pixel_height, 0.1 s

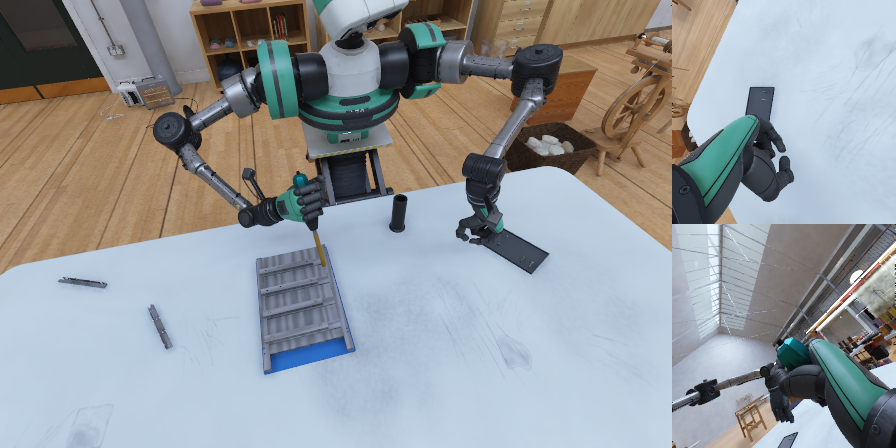R -35 444 565, 94 -12 32, 20 -59 -79, 0, tips 36 65 102, 20 36 70, 5 34 70, -9 30 67, -21 28 66. L 288 596 517, -39 91 14, -92 -40 5, 0, tips 17 -36 106, 18 -58 108, 6 -43 72, -10 -40 64, -21 -39 58. Base. Camera 694, -4 71 70, 100 5 0

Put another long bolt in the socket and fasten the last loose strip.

R319190255510506504500t498505496i502509483m500511487r499511485l498511482 L473241093494517495500t500500500i500501500m500500502r499500502l500500502 B500500500
